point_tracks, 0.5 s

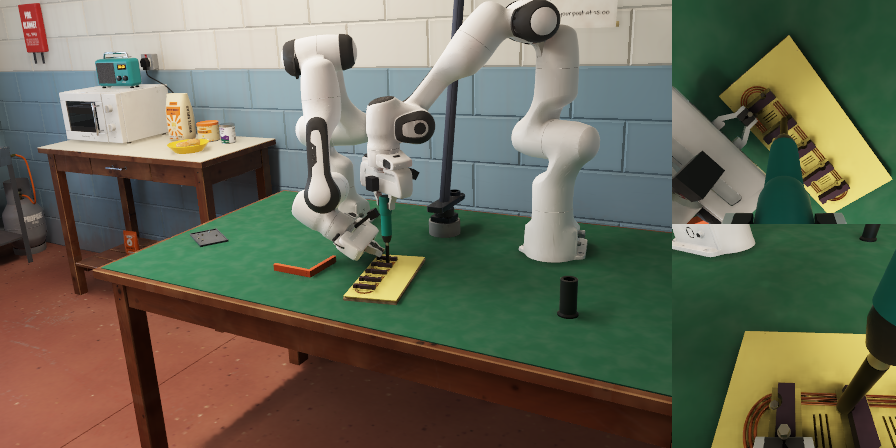R 124 79 1990, 86 50 -13, -31 31 -90, 2. L 136 -57 1888, 6 95 31, 52 24 -82, 34. Camera 729, -7 -95 -30
0: (342.3, 229.4, 2.005)
1: (379.0, 249.1, 1.999)
2: (377.0, 251.7, 1.980)
10: (383.0, 159.2, 1.851)
11: (390.6, 204.2, 1.866)
12: (379.2, 200.1, 1.911)

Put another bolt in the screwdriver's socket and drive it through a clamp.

0: (342.2, 229.8, 2.005)
1: (378.7, 249.7, 1.999)
2: (376.9, 252.1, 1.981)
10: (381.4, 150.5, 1.845)
11: (385.4, 194.5, 1.874)
12: (381.0, 192.9, 1.891)
